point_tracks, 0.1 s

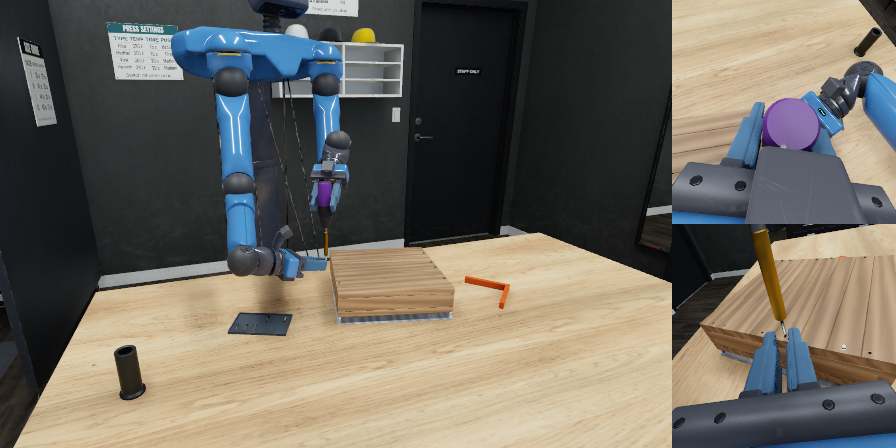R -43 110 1089, 82 9 57, 53 25 -81, 12. L -33 -50 1035, -17 83 -53, -97 -6 23, 41. Base. Camera 1317, -1 -95 -30
0: (280.0, 261.4, 1.021)
1: (316.3, 261.0, 1.102)
2: (322.1, 264.9, 1.076)
10: (330.7, 169.1, 1.099)
11: (311.3, 203.2, 1.042)
12: (333.8, 204.3, 1.028)
base: (0.000, 0.000, 0.000)

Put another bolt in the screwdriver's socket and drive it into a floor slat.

0: (272.9, 262.7, 1.008)
1: (309.2, 263.8, 1.092)
2: (315.2, 267.5, 1.066)
10: (332.0, 166.5, 1.088)
11: (314.6, 201.0, 1.029)
12: (333.7, 201.8, 1.018)
